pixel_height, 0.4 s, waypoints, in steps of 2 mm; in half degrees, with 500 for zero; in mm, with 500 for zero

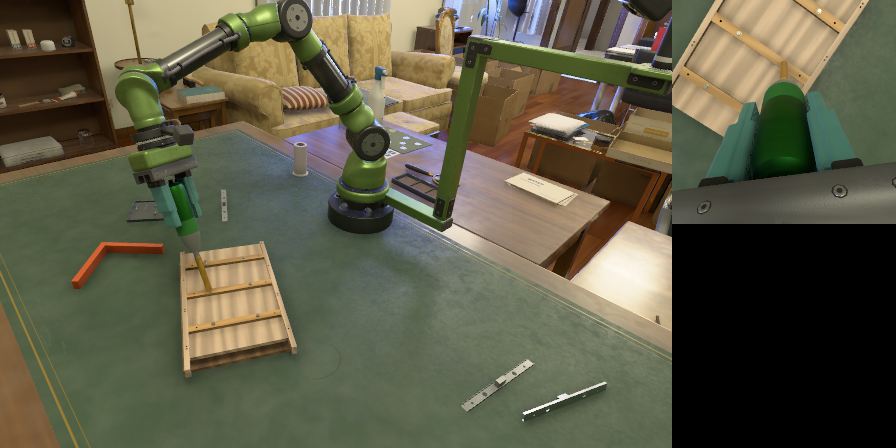R -248 397 640, 28 92 -26, -47 -11 -88, 38. Camera 1331, 3 53 85, 100 -5 0

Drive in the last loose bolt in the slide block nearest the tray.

R179212467494499492462
